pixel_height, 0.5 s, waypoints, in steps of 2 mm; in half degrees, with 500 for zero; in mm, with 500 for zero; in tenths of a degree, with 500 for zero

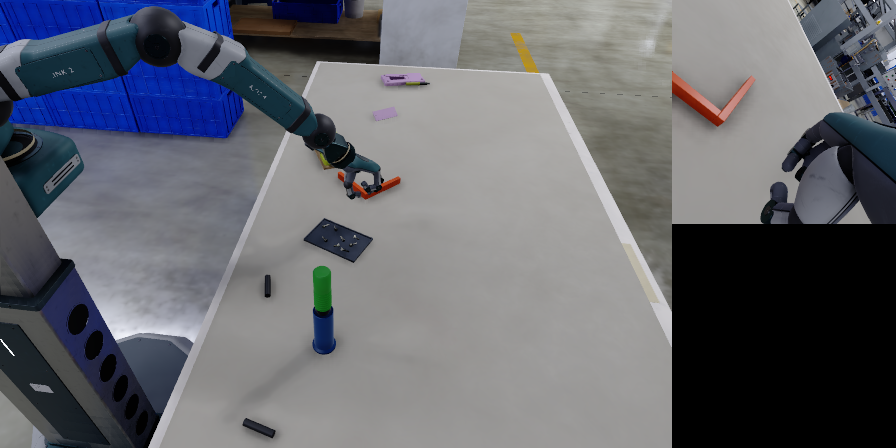R 71 708 906, 6 99 -15, 91 0 42, 7, tips 18 31 106, 18 63 108, 6 43 74. Base. Camera 1551, 0 66 75, 100 0 0

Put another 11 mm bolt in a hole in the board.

R364196421500500500501t500500500i500500500m500500500 B423500499
